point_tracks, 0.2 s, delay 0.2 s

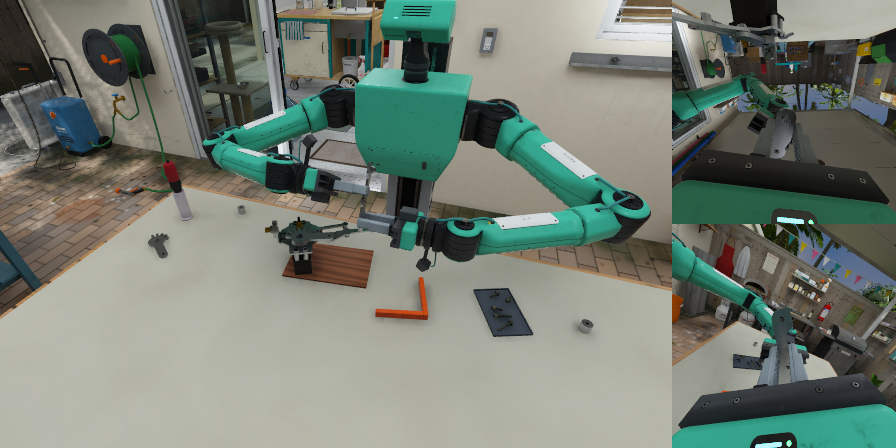R 60 -75 795, 93 20 -31, -31 -1 -95, 14. L 66 -9 806, -93 -20 31, -37 39 -84, 27. Base. Camera 1510, -3 -79 -61
0: (312.8, 180.4, 0.832)
1: (363.6, 190.1, 0.812)
2: (359.9, 188.6, 0.779)
10: (417.3, 230.1, 0.769)
11: (361.0, 223.1, 0.786)
12: (367.2, 215.1, 0.826)
base: (0.000, 0.000, 0.000)

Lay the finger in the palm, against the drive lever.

0: (312.8, 180.4, 0.832)
1: (363.2, 189.9, 0.808)
2: (360.3, 188.7, 0.782)
10: (418.5, 230.1, 0.768)
11: (361.4, 224.2, 0.780)
12: (369.1, 214.1, 0.830)
